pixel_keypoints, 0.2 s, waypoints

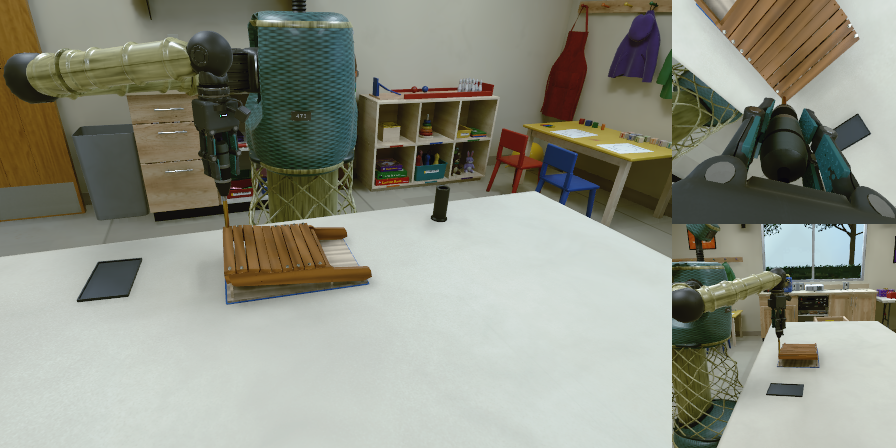R -254 -126 903, -3 89 45, -69 31 -66, 35. Base. Camera 517, 2 -89 -45

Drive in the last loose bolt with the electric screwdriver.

R379331501394410498377416505 B500500500
